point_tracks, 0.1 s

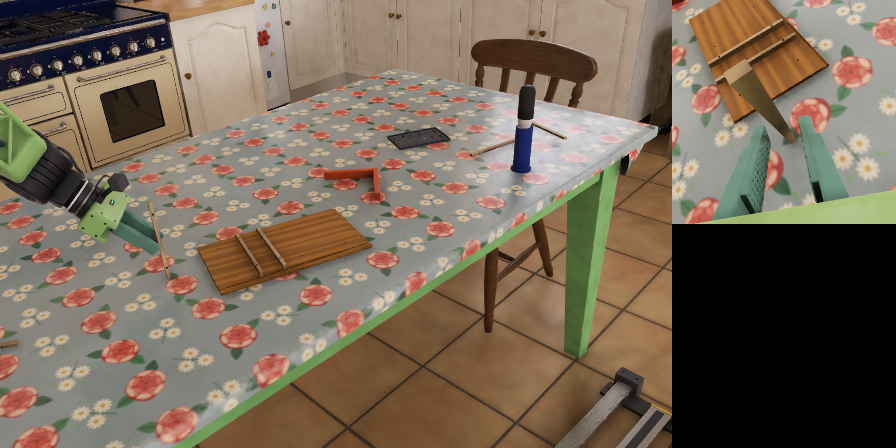R -327 39 1104, 75 53 39, 10 50 -86, 30. Base. Camera 633, -7 -86 -50
0: (100.2, 208.9, 1.058)
1: (160.8, 237.1, 1.126)
2: (156.4, 251.3, 1.083)
base: (0.000, 0.000, 0.000)

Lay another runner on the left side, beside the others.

0: (103.5, 205.4, 1.071)
1: (163.6, 237.1, 1.128)
2: (154.9, 251.7, 1.084)
